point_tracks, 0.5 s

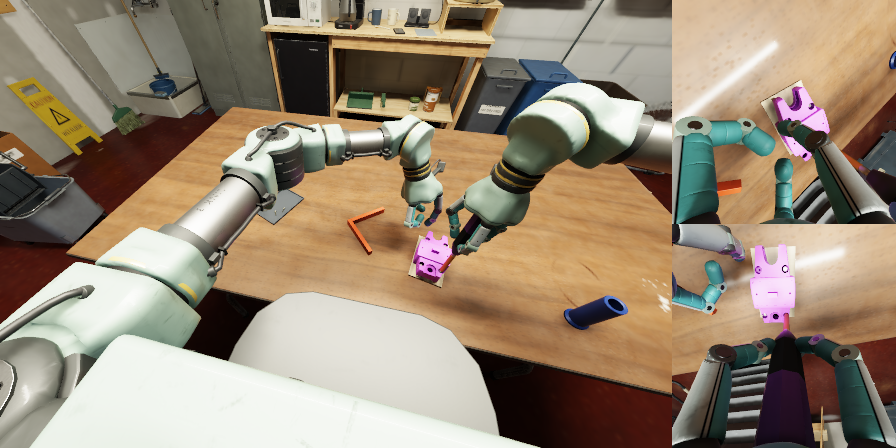R 264 33 461, -5 66 75, 55 65 -53, 25, tips 0 -19 145, 19 12 145, -17 10 145. L 247 -7 608, 38 72 58, 87 -6 -49, 9, tips 0 0 147, 16 -9 109, -16 -10 108. Base. Camera 560, 0 -63 -78
0: (498.0, 195.3, 0.371)
1: (454.0, 231.7, 0.473)
2: (472.4, 246.6, 0.449)
3: (0.000, -0.019, 0.145)
4: (0.019, 0.012, 0.145)
5: (-0.017, 0.010, 0.145)
10: (418.8, 184.0, 0.538)
11: (431.8, 220.1, 0.600)
12: (420.3, 220.8, 0.615)
13: (0.000, 0.000, 0.147)
14: (0.016, -0.009, 0.109)
15: (-0.016, -0.010, 0.108)
base: (0.000, 0.000, 0.000)

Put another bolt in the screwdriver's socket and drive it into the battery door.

0: (496.9, 194.6, 0.371)
1: (456.1, 233.6, 0.469)
2: (468.4, 243.5, 0.453)
3: (0.002, 0.003, 0.134)
4: (-0.014, -0.008, 0.119)
5: (0.013, -0.001, 0.125)
10: (418.8, 184.0, 0.538)
11: (431.8, 220.1, 0.601)
12: (420.3, 220.7, 0.615)
13: (0.000, -0.001, 0.147)
14: (0.017, -0.009, 0.109)
